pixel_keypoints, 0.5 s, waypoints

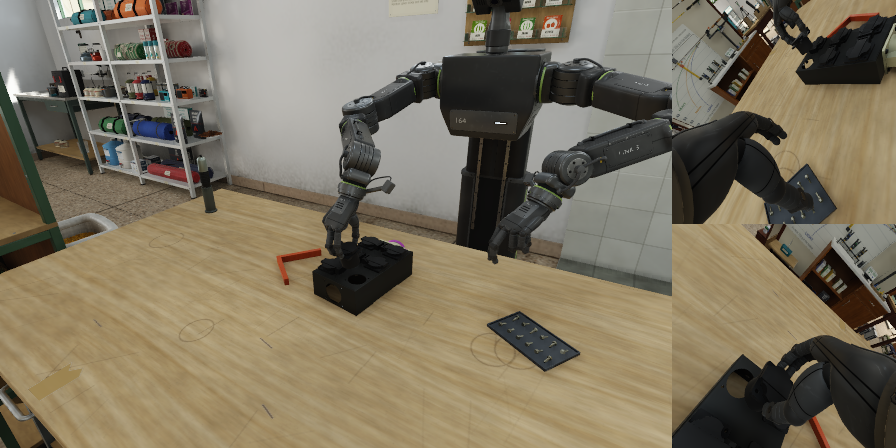R 24 53 909, 14 84 53, -69 47 -55, 41, tips 13 12 104, 21 66 105, 5 65 105, -9 36 47, -18 35 43. L 367 62 838, 5 91 42, 94 -18 29, 71, tips 13 2 104, 20 -81 105, 6 -81 106, -8 -34 55, -18 -33 50. Base. Camera 577, -5 -91 -42

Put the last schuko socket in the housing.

R511483486524542483512558491t502521496i498489498m500489498r500500500l500500500 L680463500690534501653548499t500500500i500500500m500500500r500500499l500500500 B500500500
